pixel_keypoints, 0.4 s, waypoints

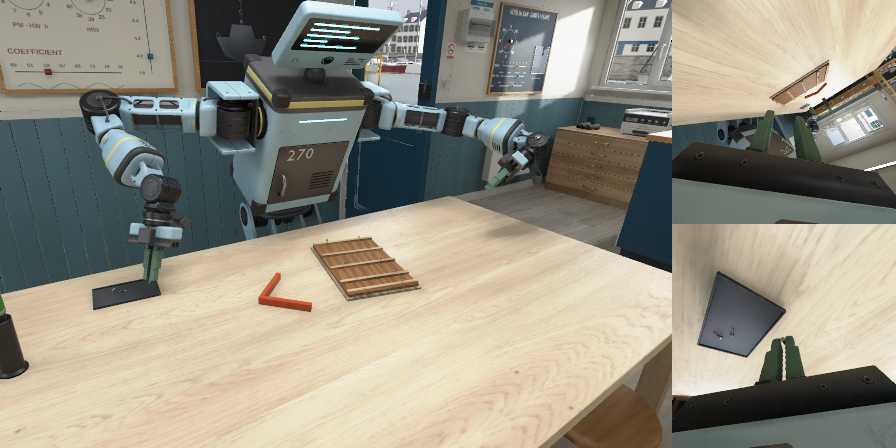R -448 124 1001, -11 99 -2, 98 11 -18, 6. L 504 -127 1348, -78 62 -10, -9 -27 -96, 28. Base. Camera 1321, 3 -93 -37

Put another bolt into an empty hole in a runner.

R379504467380572511387572516 L679407500 B500500500
